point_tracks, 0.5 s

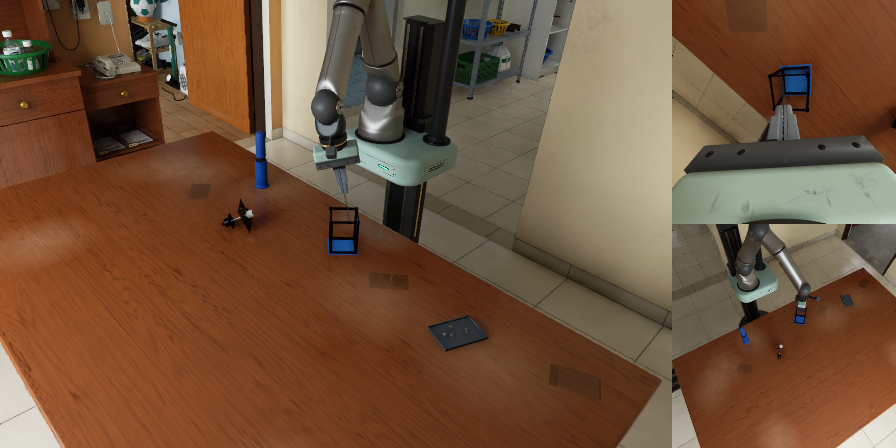R 19 -94 1408, 18 83 53, -98 17 6, 0. Base. Camera 848, 4 -85 -53
0: (334.0, 145.2, 1.344)
1: (346.1, 186.3, 1.407)
2: (338.5, 187.7, 1.408)
base: (0.000, 0.000, 0.000)

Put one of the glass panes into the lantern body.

0: (338.0, 166.9, 1.376)
1: (349.6, 206.2, 1.438)
2: (342.2, 207.5, 1.439)
